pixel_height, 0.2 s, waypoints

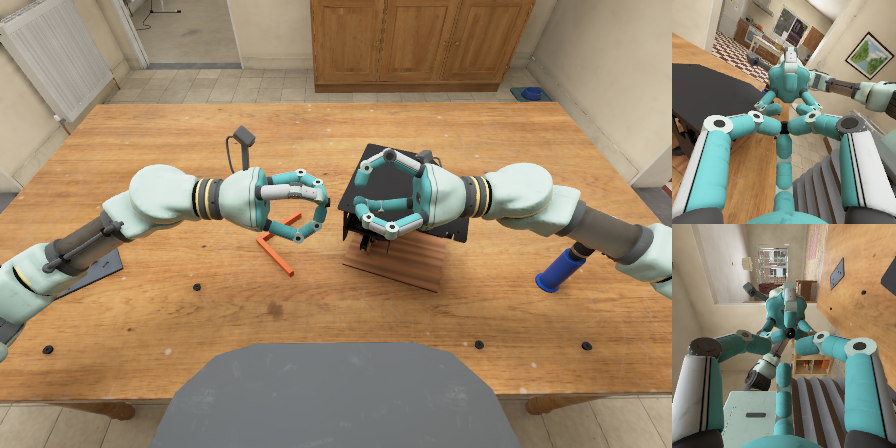R 28 327 316, -100 0 -1, 1 87 -50, 29, tips 0 -24 133, 19 11 133, -19 11 133. L -13 337 318, 100 5 1, 5 -87 -49, 10, tips 0 13 132, 11 -6 131, -11 -6 132. Base. Camera 624, 0 77 63, 100 0 0

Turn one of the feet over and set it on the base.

R353197297500500500497t500503500i500499500m500500499 L332196298501500496490t500497498i495503496m505503496 B500500500
